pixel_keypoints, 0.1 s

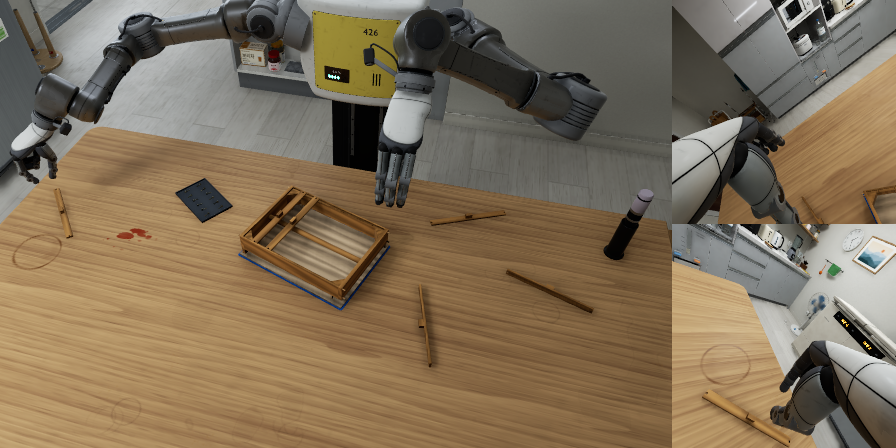R -747 -121 1387, 1 69 73, -90 32 -30, 12, tips 15 31 134, 16 71 136, 7 47 80, -11 43 72. L 97 -87 953, 1 68 73, 26 -71 66, 104, tips 9 10 133, 25 -112 135, 7 -113 135, -11 -113 131. Base. Camera 1816, -1 -68 -73

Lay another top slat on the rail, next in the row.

R197394525221445523211450525t500500500i501499500m500500500r500500500 L559341500
